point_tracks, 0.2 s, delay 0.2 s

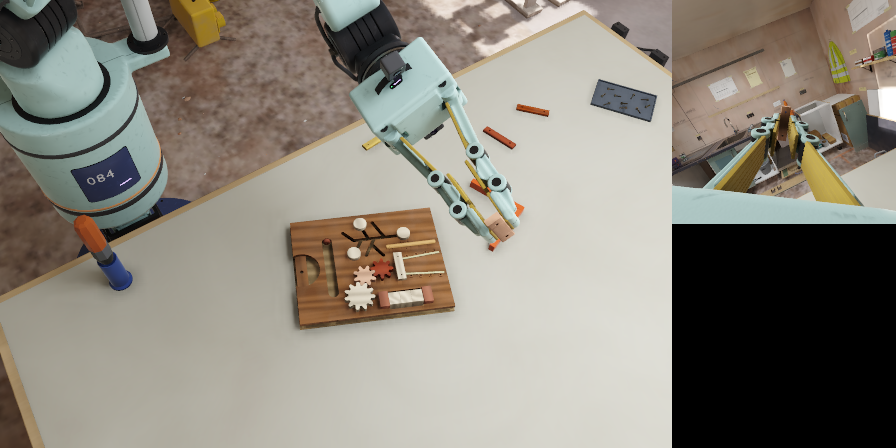R 177 -10 679, 41 77 -49, -78 58 25, 17. Base. Camera 1103, -1 -55 -83
0: (438.0, 140.7, 0.738)
1: (503.8, 204.9, 0.675)
2: (476.7, 223.6, 0.684)
base: (0.000, 0.000, 0.000)

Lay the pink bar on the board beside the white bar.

0: (422.0, 143.7, 0.761)
1: (484.9, 213.3, 0.722)
2: (470.9, 222.4, 0.722)
